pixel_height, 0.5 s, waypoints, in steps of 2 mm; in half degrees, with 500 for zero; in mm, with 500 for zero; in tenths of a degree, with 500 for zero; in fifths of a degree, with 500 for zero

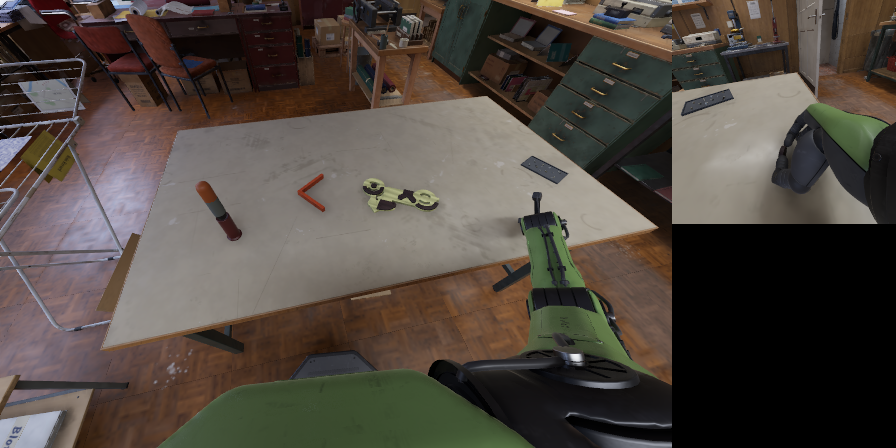R 664 617 458, 12 77 63, 98 0 -18, 8, tips 18 30 107, 18 63 107, 6 45 63, -10 43 56. Base. Head -5 54. Camera 1384, 0 81 59, 100 0 0

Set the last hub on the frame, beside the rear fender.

R528221383500500500509t499493500i499507501m500498507r500497506 B500500500
